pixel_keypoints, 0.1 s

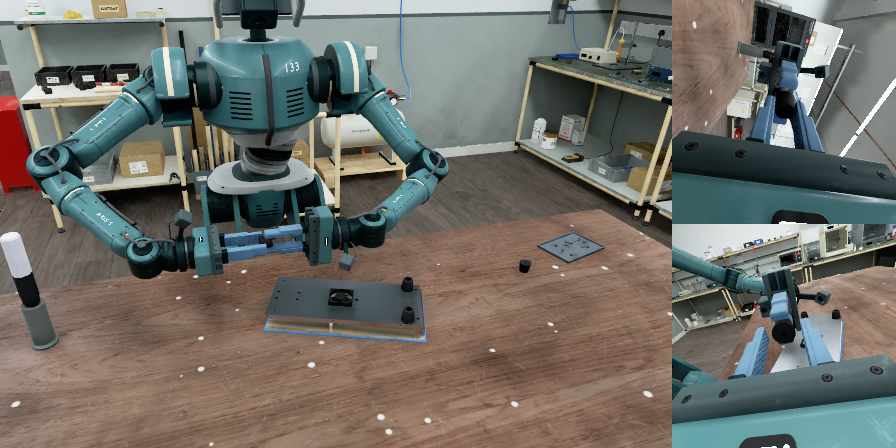R -151 38 967, 96 -12 25, 28 45 -85, 40. L -128 34 974, -96 11 -25, 2 -88 -47, 23. Base. Camera 656, 1 -88 -47

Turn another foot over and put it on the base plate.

R355541500 L495513501437517507437531497
